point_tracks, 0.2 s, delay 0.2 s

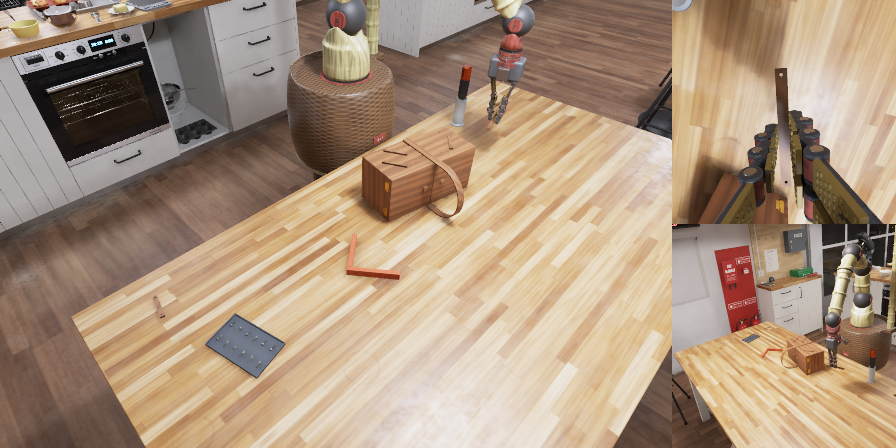R 498 -342 1359, 3 74 68, 87 32 -38, 10. Base. Camera 1587, -2 -74 -67
0: (503.4, 76.4, 1.278)
1: (489.6, 112.4, 1.365)
2: (499.4, 114.6, 1.354)
base: (0.000, 0.000, 0.000)

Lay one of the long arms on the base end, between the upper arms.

0: (484.4, 71.6, 1.212)
1: (473.1, 109.9, 1.298)
2: (478.8, 112.3, 1.286)
